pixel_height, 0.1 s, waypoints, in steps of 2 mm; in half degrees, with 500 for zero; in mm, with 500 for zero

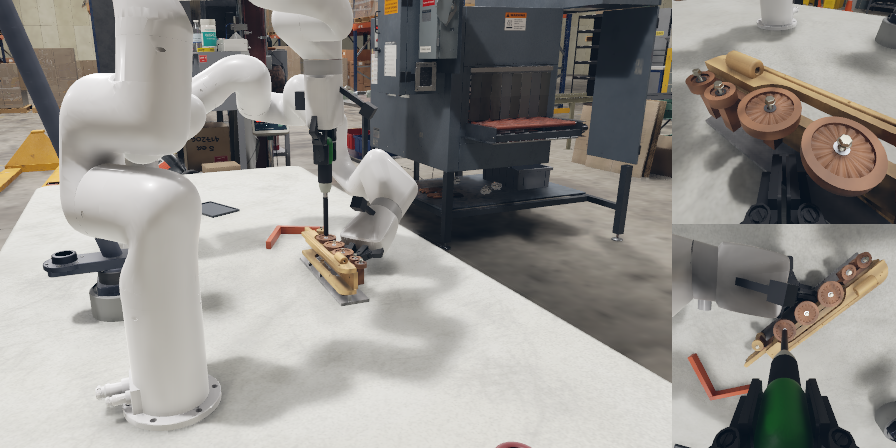R -25 187 1140, 0 100 0, -34 0 -94, 34. L 23 411 1087, -48 41 -77, -85 0 53, 3. Camera 1201, 0 29 96, 100 1 0

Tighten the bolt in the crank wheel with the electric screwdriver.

R323154503500499500466 L349265392502499499503
